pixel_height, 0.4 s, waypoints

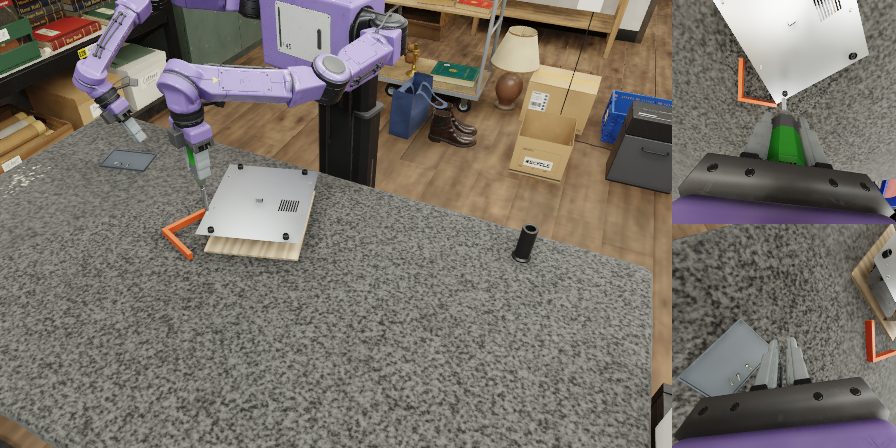R -576 809 1335, 47 88 -7, 66 -40 -63, 12. L -300 663 961, 1 100 2, 69 1 -73, 33. Base. Camera 919, 1 65 76, 100 -1 0

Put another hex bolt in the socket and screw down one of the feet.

R121144089494453547500 L197171250499500499490 B500500500
